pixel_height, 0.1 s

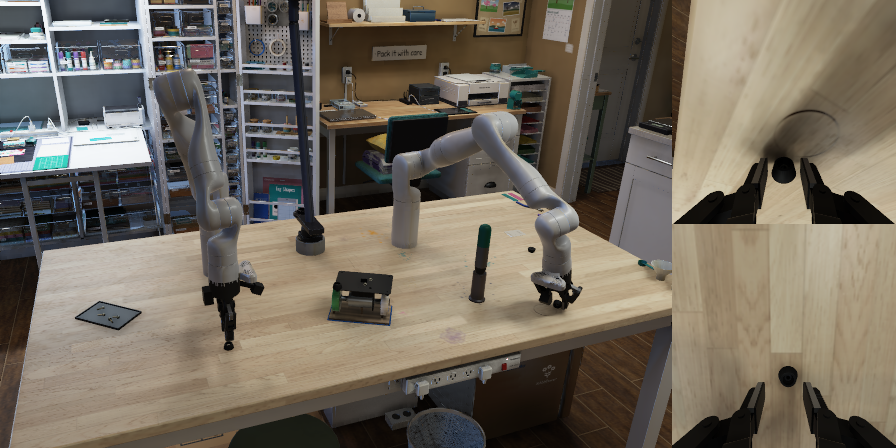R -264 834 1284, 0 100 0, 35 0 -94, 41. L 641 860 1484, 26 91 33, -78 0 62, 35. Camera 891, 0 39 92, 100 -1 0

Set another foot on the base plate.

L556299030500500500465
